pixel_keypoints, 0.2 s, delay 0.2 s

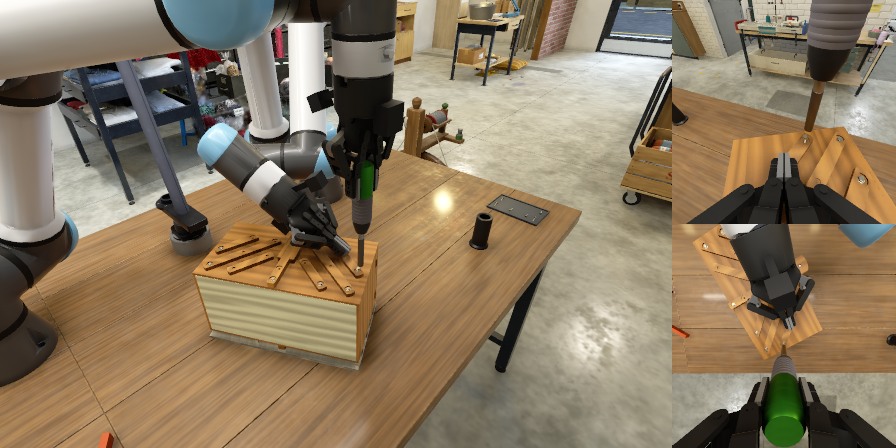R 38 -65 552, 3 82 57, 70 -42 58, 31. L 2 37 685, 76 64 4, -41 53 -74, 0. Camera 619, -3 -82 -57

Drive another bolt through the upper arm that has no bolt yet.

R523315516513444520531429509 L450466501498535502503525502
